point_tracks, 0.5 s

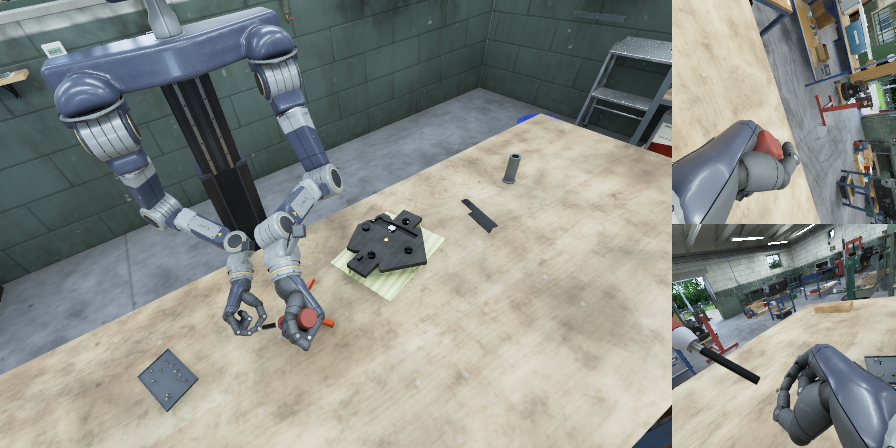R -184 258 772, 68 73 -10, -61 49 -63, 0, tips 18 39 105, 19 52 107, 6 45 62, -10 43 56, -22 42 51. L -80 218 549, -29 74 -61, -84 -50 -21, 0, tips 36 -64 102, 19 -34 73, 5 -33 72, -9 -28 68, -20 -28 67. Base. Camera 829, -12 -72 -68
0: (225.8, 293.2, 0.783)
1: (261.4, 327.8, 0.778)
2: (255.1, 333.7, 0.766)
3: (0.018, 0.039, 0.105)
4: (0.019, 0.052, 0.107)
5: (0.006, 0.045, 0.062)
6: (-0.010, 0.043, 0.056)
7: (-0.022, 0.042, 0.051)
10: (311.4, 290.3, 0.622)
11: (283.0, 348.9, 0.547)
12: (293.2, 353.8, 0.551)
13: (0.036, -0.064, 0.102)
14: (0.019, -0.034, 0.073)
15: (0.005, -0.033, 0.072)
16: (-0.009, -0.028, 0.068)
17: (-0.020, -0.028, 0.067)
base: (0.000, 0.000, 0.000)

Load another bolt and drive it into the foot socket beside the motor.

0: (230.5, 290.4, 0.769)
1: (265.2, 327.3, 0.761)
2: (258.6, 332.9, 0.748)
3: (0.018, 0.043, 0.104)
4: (0.019, 0.049, 0.105)
5: (0.006, 0.045, 0.063)
6: (-0.010, 0.043, 0.055)
7: (-0.021, 0.041, 0.051)
10: (311.2, 289.7, 0.621)
11: (282.6, 348.4, 0.547)
12: (293.1, 353.4, 0.551)
13: (0.034, -0.074, 0.097)
14: (0.022, -0.043, 0.054)
15: (0.005, -0.044, 0.053)
16: (-0.010, -0.043, 0.052)
17: (-0.022, -0.038, 0.046)
